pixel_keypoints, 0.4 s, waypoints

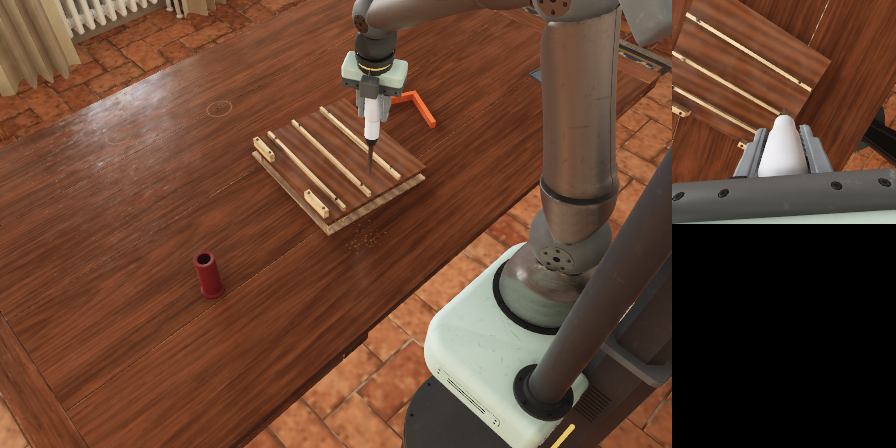R 73 -218 1111, 3 55 84, 95 23 -19, 34. Base. Camera 963, 0 -63 -77

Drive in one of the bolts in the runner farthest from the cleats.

R562236517548306514570312516
